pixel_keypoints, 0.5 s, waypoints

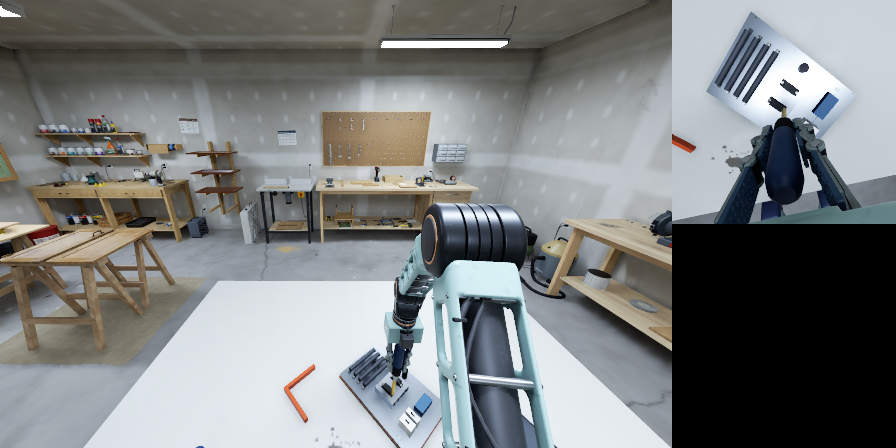R 189 434 694, 0 93 38, 100 0 0, 29. Base. Camera 851, 0 -93 -37

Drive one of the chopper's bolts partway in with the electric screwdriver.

R564664500554707500565707500 B500500500
